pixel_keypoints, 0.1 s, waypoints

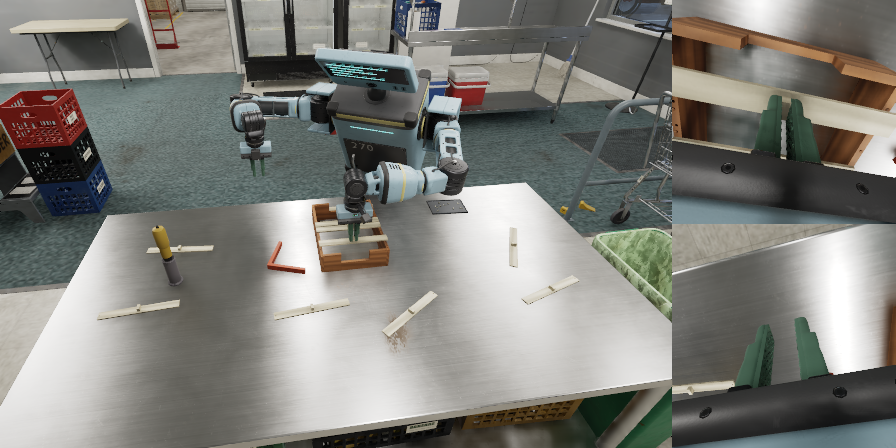R -298 -198 1507, -1 80 60, 99 -8 12, 22. L 59 43 1308, 0 80 60, -99 9 -11, 7. Base. Camera 1681, 0 -80 -60

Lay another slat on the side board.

R419379500417423500428422500 L517477504513521504518520503 B500501500
